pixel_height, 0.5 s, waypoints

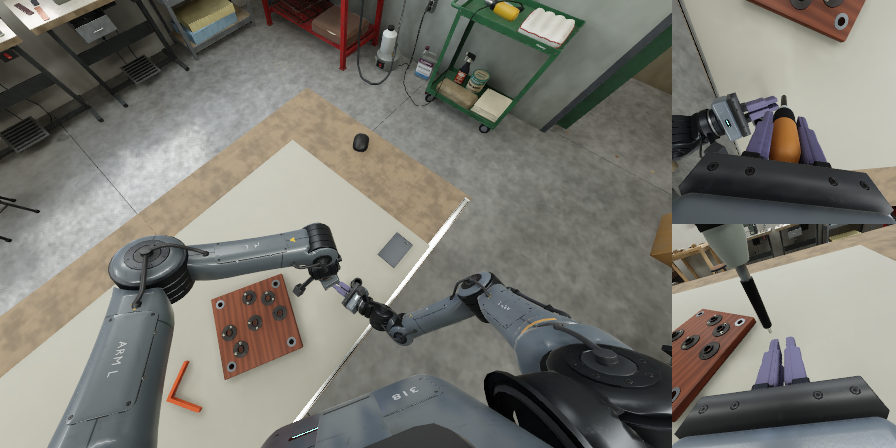R 2 903 98, -73 40 56, 63 5 78, 9. L -34 756 107, -1 100 -1, -50 0 87, 31. Base. Camera 1024, 0 93 36, 100 0 0

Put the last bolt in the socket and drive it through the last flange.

R354272127434539523501 L299285248490500498469 B500500500
